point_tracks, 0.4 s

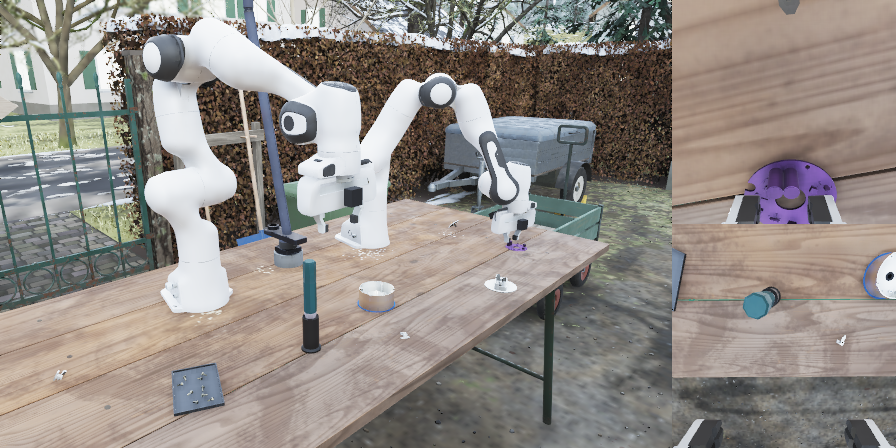R 7 -4 1027, 1 95 30, 72 -21 66, 80. L 659 52 1804, 1 95 30, 85 -16 50, 31. Camera 1387, 0 -95 -30
0: (338.3, 165.4, 0.991)
1: (321.1, 226.0, 0.994)
2: (354.7, 216.2, 1.060)
10: (513.8, 206.0, 1.768)
11: (515.0, 235.7, 1.816)
12: (505.9, 238.0, 1.791)

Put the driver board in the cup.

0: (338.2, 165.4, 0.990)
1: (321.1, 226.0, 0.994)
2: (354.7, 216.1, 1.060)
10: (513.2, 208.6, 1.772)
11: (514.5, 238.1, 1.820)
12: (505.4, 240.5, 1.795)
